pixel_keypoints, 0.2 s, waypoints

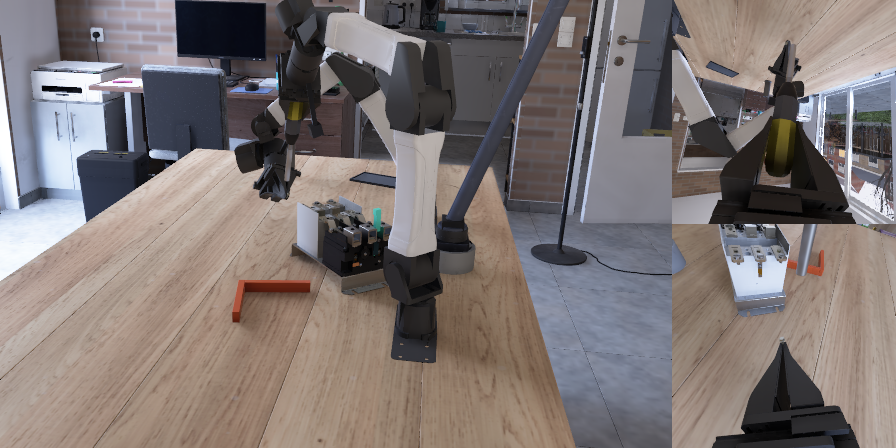R -112 -67 1556, 9 78 -61, -88 -22 -42, 1. L -82 -216 1378, -21 31 93, -98 -1 -21, 30. Camera 1302, 3 -94 -33

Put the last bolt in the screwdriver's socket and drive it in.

R443398483452454477445453480 L468293500449337501468338499
